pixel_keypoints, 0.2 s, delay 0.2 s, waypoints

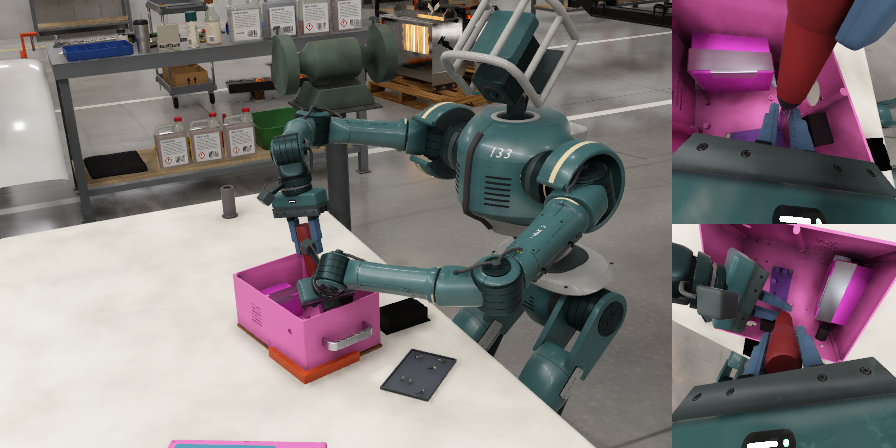R -56 49 1605, 19 95 23, -84 4 53, 34. L -33 160 1629, -14 34 93, 95 -21 22, 16. Base. Camera 833, -5 -93 -38

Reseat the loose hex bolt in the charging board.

R461450499476533505469532494 L490589500492609500475615500 B500500500
